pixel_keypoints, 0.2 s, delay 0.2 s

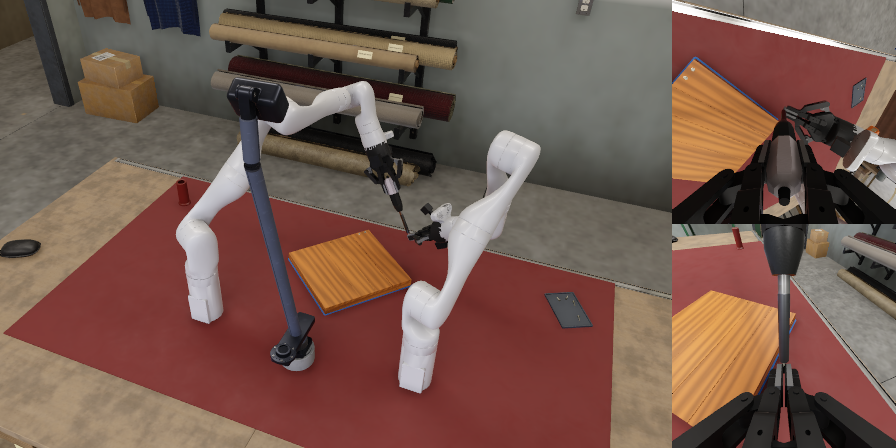R 258 39 1925, -62 15 77, 66 -44 61, 2. L 177 -123 1895, 36 89 26, 86 -22 -45, 29. Camera 2074, 1 -80 -60

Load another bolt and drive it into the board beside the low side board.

R605509499575520498580513501 L541390500558440502549443498
